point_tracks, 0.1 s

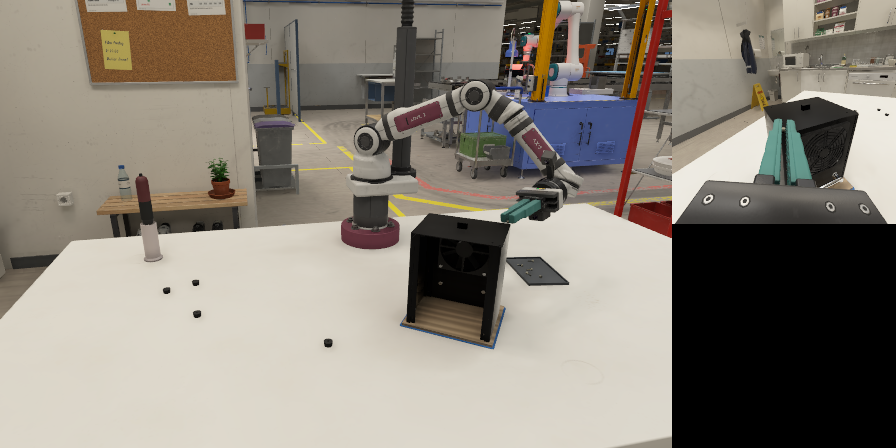R 335 -14 880, -74 32 -60, -65 -11 75, 6. Camera 497, -1 -94 -34
0: (538.7, 198.2, 0.951)
1: (515.7, 216.7, 0.870)
2: (503.1, 215.3, 0.890)

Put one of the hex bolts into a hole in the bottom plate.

0: (538.7, 198.3, 0.951)
1: (519.5, 217.6, 0.865)
2: (499.5, 215.3, 0.895)
